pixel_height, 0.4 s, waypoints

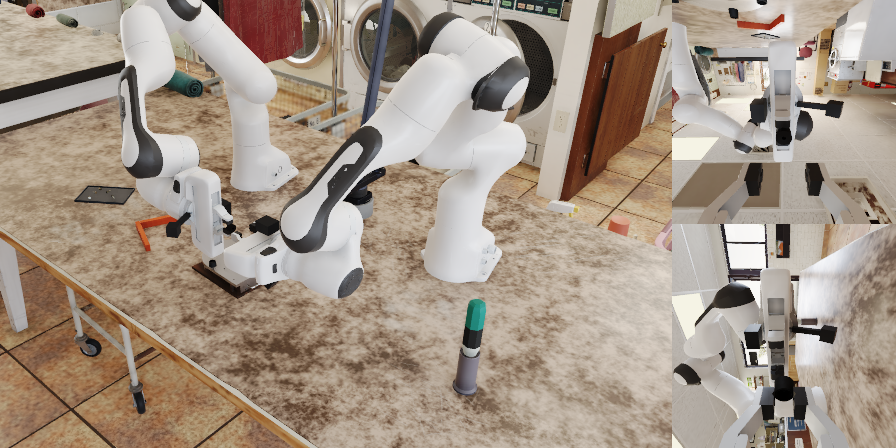R -223 720 1219, 76 3 -65, -3 100 2, 15. L -177 713 1178, -77 0 64, -64 -1 -77, 37. Camera 924, 1 51 86, 100 -2 0

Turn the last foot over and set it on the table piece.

R226231180517499527485 L274237219475502500500
